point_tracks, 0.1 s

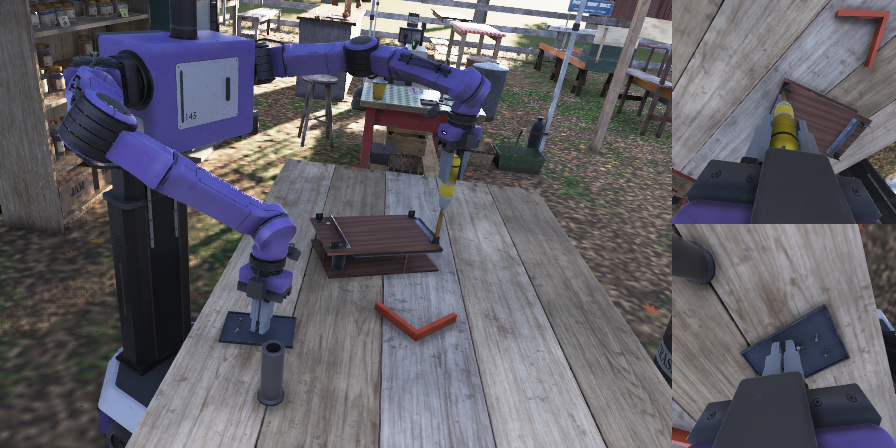R -151 202 1023, -15 93 33, -93 -24 28, 7. L 281 -122 1248, -10 89 44, -87 13 -47, 34. Base. Camera 685, 10 -89 -45
0: (265.6, 269.6, 0.984)
1: (265.5, 325.6, 1.019)
2: (253.7, 321.6, 1.027)
10: (460.0, 125.5, 1.196)
11: (441.4, 174.3, 1.235)
12: (458.2, 172.5, 1.260)
base: (0.000, 0.000, 0.000)

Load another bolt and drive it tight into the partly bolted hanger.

0: (265.5, 272.2, 0.986)
1: (265.9, 328.0, 1.022)
2: (253.3, 323.9, 1.029)
10: (460.0, 125.1, 1.195)
11: (446.6, 173.4, 1.243)
12: (453.0, 172.7, 1.252)
